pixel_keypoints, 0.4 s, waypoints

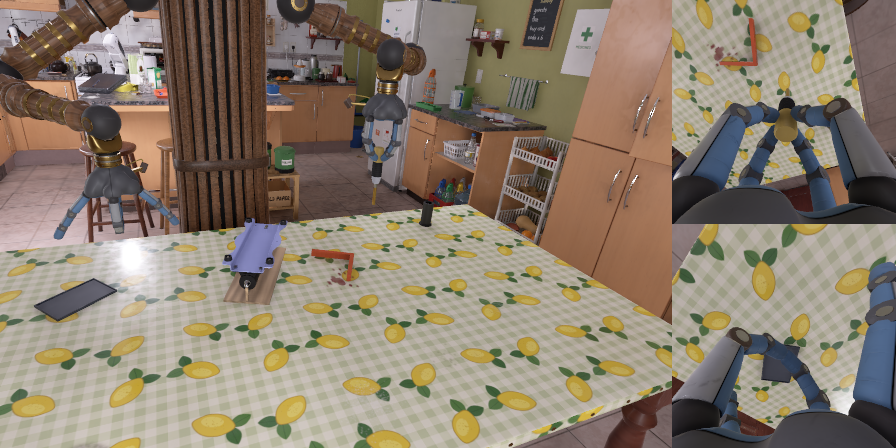R -565 18 1089, -6 91 42, 43 40 -81, 0, tips 0 -7 162, 135 0 166, 0 7 162, -136 0 166. L 133 -209 1258, -7 92 38, -64 -34 69, 24, tips 0 27 177, 21 -1 178, 0 -16 177, -20 -1 177. Base. Camera 1394, 6 -91 -42

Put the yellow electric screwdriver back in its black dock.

R278444500t500501499m500499500r499500500 L582328573574383567580386576t497465476i465513475m500524485r538510472 B500500500
